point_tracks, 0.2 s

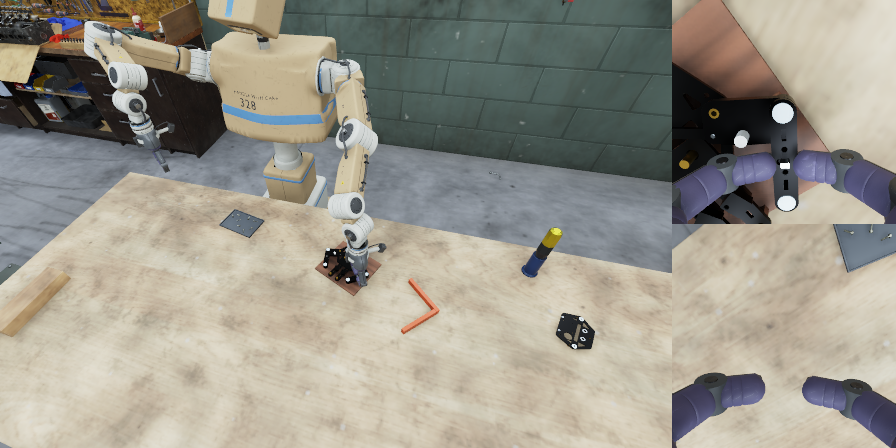R -586 -192 1117, 4 68 73, 61 56 -56, 21, tips 0 -19 130, 0 19 131. L 69 171 1045, 4 68 73, 29 69 -66, 10, tips 0 14 130, 0 -12 130. Base. Camera 916, -5 -68 -73
0: (147.4, 136.4, 1.028)
1: (161.9, 164.2, 1.128)
2: (165.7, 169.8, 1.105)
3: (0.000, -0.019, 0.130)
4: (0.000, 0.019, 0.131)
10: (356.6, 253.4, 0.957)
11: (358.0, 280.1, 1.035)
12: (354.9, 272.8, 1.054)
13: (0.000, 0.014, 0.130)
14: (0.000, -0.012, 0.130)
base: (0.000, 0.000, 0.000)

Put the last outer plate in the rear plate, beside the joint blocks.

0: (147.4, 136.4, 1.028)
1: (161.9, 164.1, 1.128)
2: (165.8, 169.8, 1.105)
3: (0.000, -0.020, 0.130)
4: (0.000, 0.018, 0.131)
10: (356.5, 253.6, 0.958)
11: (357.4, 279.1, 1.039)
12: (355.3, 274.1, 1.052)
13: (0.000, 0.009, 0.128)
14: (0.000, -0.005, 0.126)
